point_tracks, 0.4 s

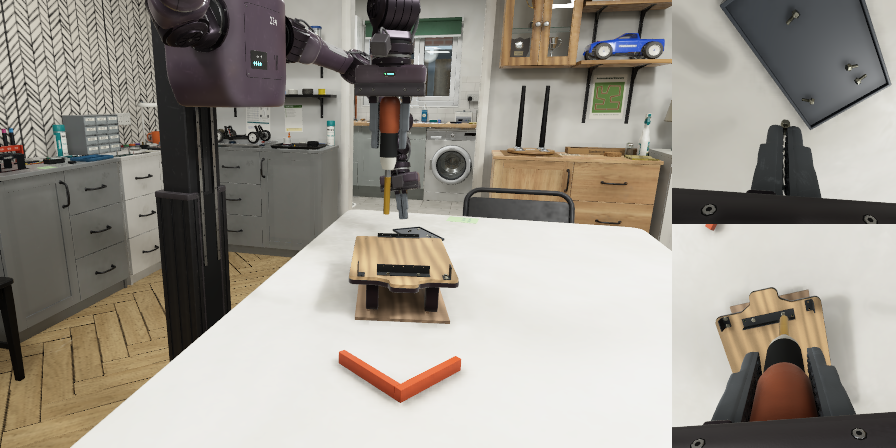R 88 -139 809, -1 97 24, -98 -6 21, 34. L 198 -26 1415, 10 99 -2, 95 -10 -31, 2. Base. Camera 395, 1 -97 -25
0: (390.4, 65.2, 0.781)
1: (404.2, 140.7, 0.804)
2: (371.7, 139.9, 0.815)
10: (398.3, 173.5, 1.417)
11: (406.1, 213.8, 1.412)
12: (398.8, 214.5, 1.419)
base: (0.000, 0.000, 0.000)

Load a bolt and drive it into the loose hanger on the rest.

0: (390.3, 64.6, 0.780)
1: (393.8, 139.9, 0.807)
2: (381.6, 139.6, 0.811)
10: (395.2, 172.2, 1.402)
11: (404.7, 212.0, 1.382)
12: (398.4, 213.4, 1.393)
